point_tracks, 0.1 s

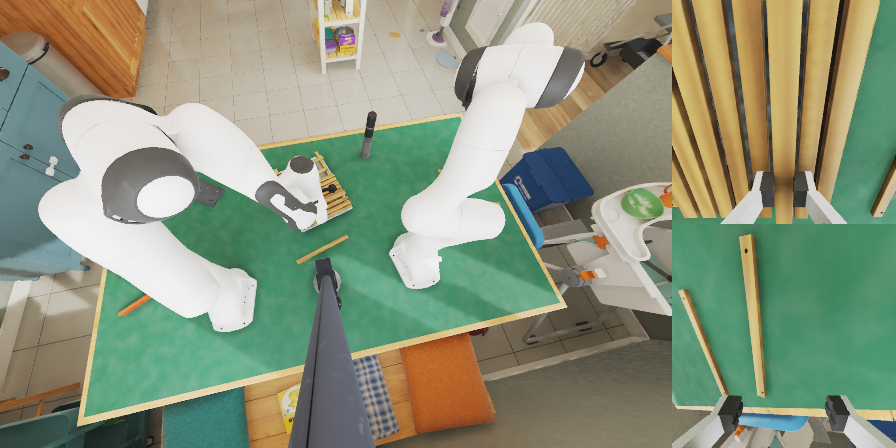R 629 -306 989, -11 68 72, 24 -68 69, 70. L -95 -71 908, 1 36 93, 48 82 -32, 14. Camera 887, 0 -36 -93
0: (494.3, 126.7, 0.902)
1: (479.4, 158.7, 0.958)
2: (475.5, 149.1, 1.020)
10: (307.8, 190.9, 0.796)
11: (313.3, 208.8, 0.902)
12: (309.6, 202.1, 0.913)

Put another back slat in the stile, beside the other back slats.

0: (493.2, 127.6, 0.907)
1: (478.5, 159.4, 0.963)
2: (474.6, 149.7, 1.024)
10: (307.7, 190.8, 0.796)
11: (312.5, 207.4, 0.904)
12: (310.3, 203.4, 0.911)
